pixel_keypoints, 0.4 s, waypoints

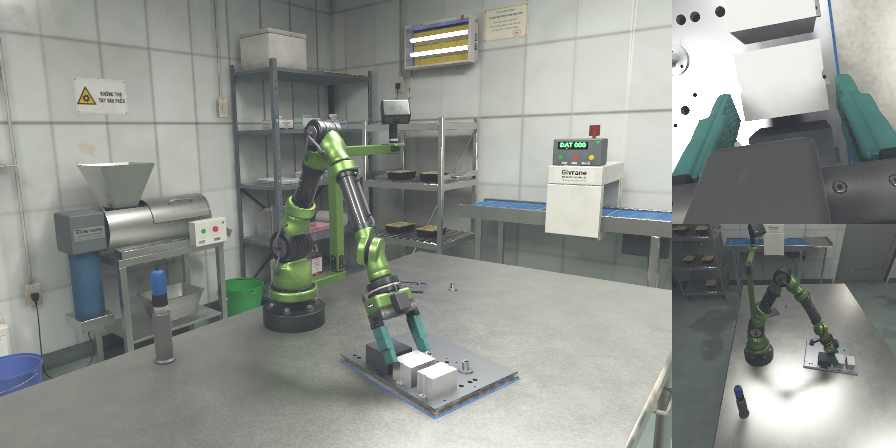R 143 257 1012, 32 91 -26, -81 12 -57, 78. Camera 1259, -2 -98 -18

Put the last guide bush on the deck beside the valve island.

R548563513578640504557650526
